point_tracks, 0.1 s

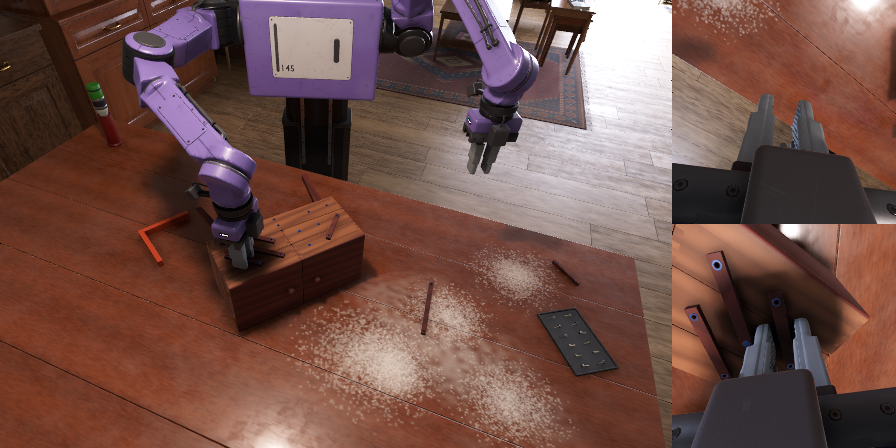R -183 65 830, -3 72 69, -26 66 -71, 20. L 304 -124 895, -3 72 69, -100 4 -8, 20. Base. Camera 785, 3 -72 -69
0: (234.0, 210.5, 0.747)
1: (246.3, 248.6, 0.844)
2: (237.9, 263.1, 0.815)
10: (494.3, 114.0, 0.812)
11: (468.9, 165.1, 0.893)
12: (487.2, 164.6, 0.896)
base: (0.000, 0.000, 0.000)

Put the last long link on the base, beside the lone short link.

0: (233.9, 210.5, 0.746)
1: (246.2, 248.6, 0.843)
2: (237.9, 263.2, 0.815)
10: (488.2, 127.0, 0.811)
11: (463.2, 176.7, 0.893)
12: (481.7, 176.6, 0.895)
